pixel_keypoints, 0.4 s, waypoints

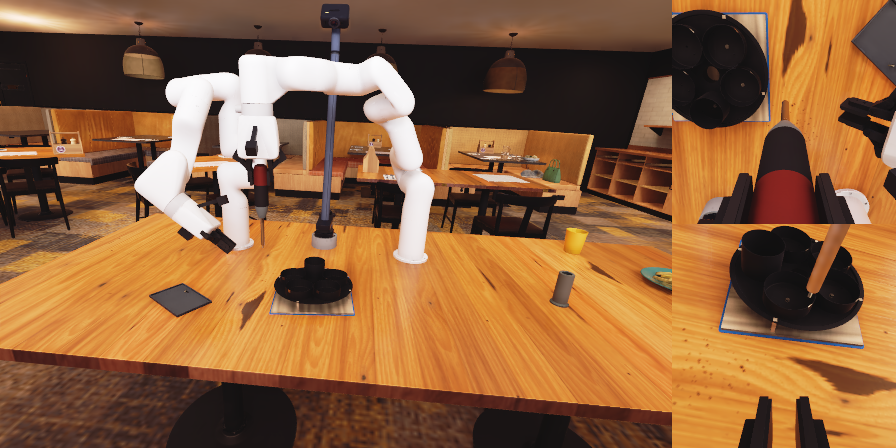R -313 56 956, 75 64 13, 7 13 -99, 14. L -196 -126 880, -3 94 34, -100 -1 -4, 37. Camera 488, 4 -95 -30

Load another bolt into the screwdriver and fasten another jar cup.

R348483482377533489381529488 L458374471454445474463446472
